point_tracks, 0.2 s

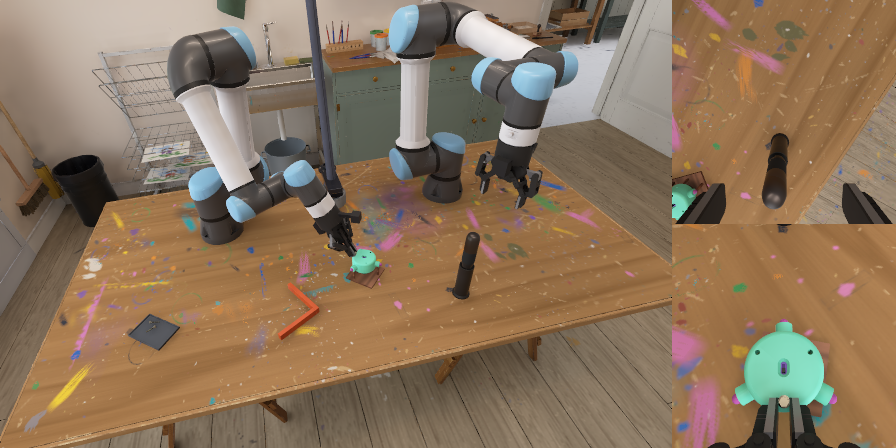R 41 72 1118, 51 75 43, -33 63 -70, 8. L 398 -69 907, 6 76 64, 67 45 -59, 82. Camera 853, -6 -77 -63
0: (327.8, 216.7, 1.067)
1: (350.2, 244.1, 1.128)
2: (347.3, 250.5, 1.108)
10: (512.9, 149.9, 0.829)
11: (521.0, 203.1, 0.876)
12: (481.5, 186.0, 0.937)

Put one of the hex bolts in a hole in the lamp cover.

0: (327.9, 216.6, 1.067)
1: (351.0, 242.5, 1.133)
2: (346.6, 252.1, 1.103)
